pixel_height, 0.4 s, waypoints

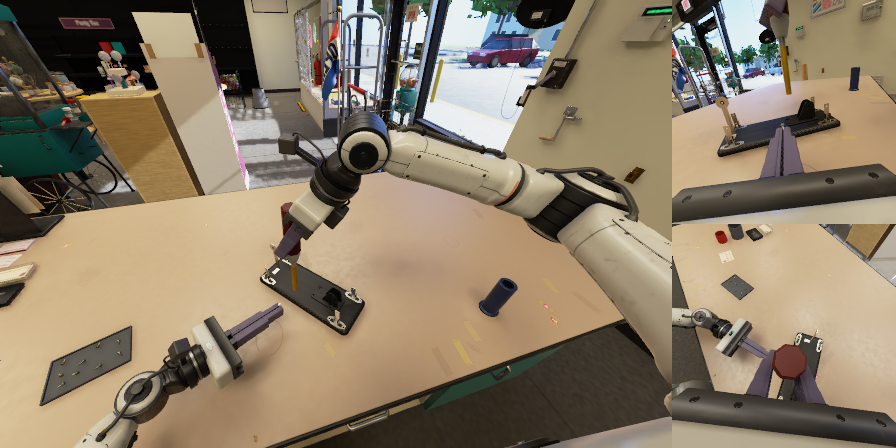R -98 322 320, -52 85 13, 37 8 92, 30. L -144 512 285, 68 20 70, 72 0 -70, 2. Base. Head -14 40. Camera 569, 0 64 77, 100 0 0

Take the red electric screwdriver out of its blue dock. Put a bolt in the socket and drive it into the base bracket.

R262257235507486495470 L276310057500500500499 B500500500
